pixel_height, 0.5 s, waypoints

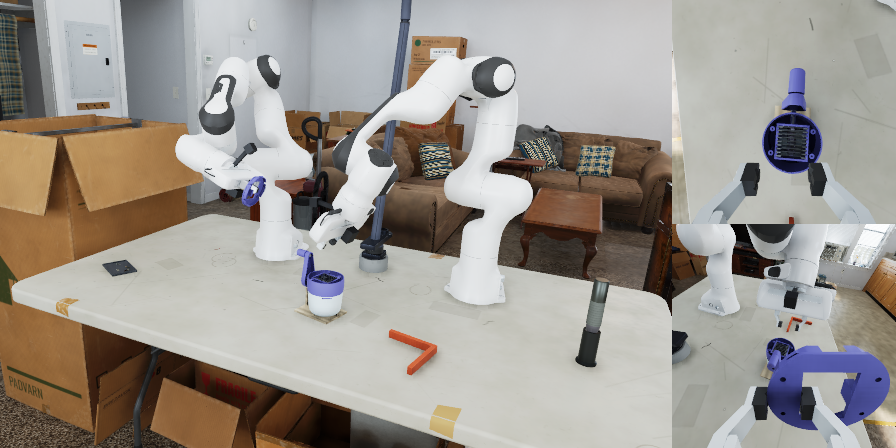R -209 334 1443, 85 34 -39, -37 -15 -92, 26. L -3 447 1327, -43 87 24, 56 5 82, 41. Camera 662, 1 28 96, 100 -4 0

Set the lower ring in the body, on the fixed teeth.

R290203310500503475488 L343234271534490558494
